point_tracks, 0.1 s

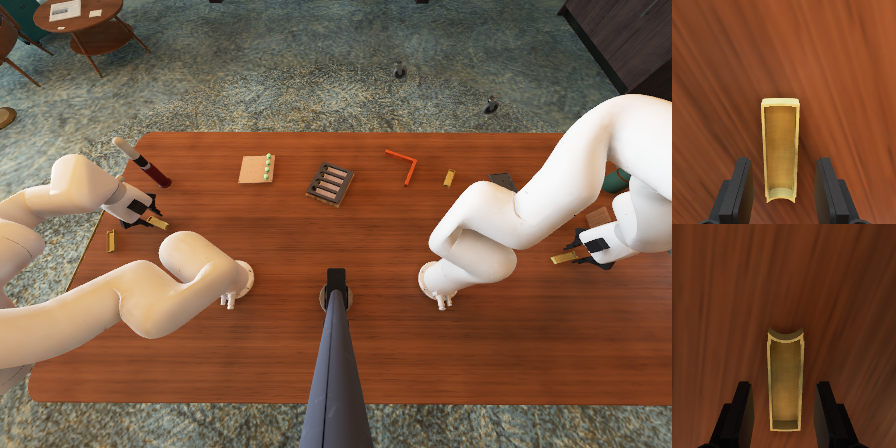R 775 93 766, 0 42 91, 23 88 -41, 38. L -638 -24 820, 1 42 91, 40 -83 38, 38. Camera 786, 0 -42 -91
0: (616.8, 238.6, 0.657)
1: (571.2, 243.7, 0.778)
2: (582.7, 260.5, 0.755)
10: (120.3, 197.9, 0.711)
11: (154.9, 209.0, 0.831)
12: (143.0, 223.0, 0.809)

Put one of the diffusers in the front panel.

0: (616.9, 238.6, 0.657)
1: (571.2, 243.7, 0.778)
2: (582.8, 260.5, 0.755)
10: (120.6, 198.1, 0.712)
11: (155.0, 209.2, 0.832)
12: (143.2, 223.1, 0.810)
